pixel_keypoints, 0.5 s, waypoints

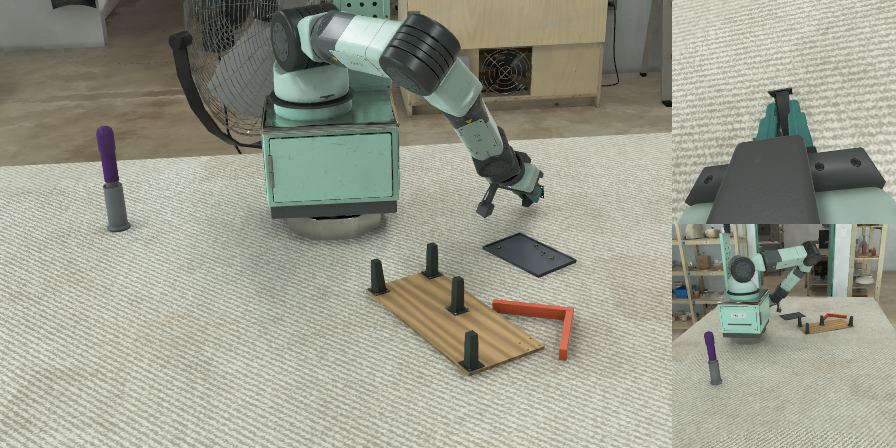R 390 -62 1975, 48 31 82, 80 23 -56, 15. Camera 840, -4 -91 -42

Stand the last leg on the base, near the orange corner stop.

R685385460694440456702443460
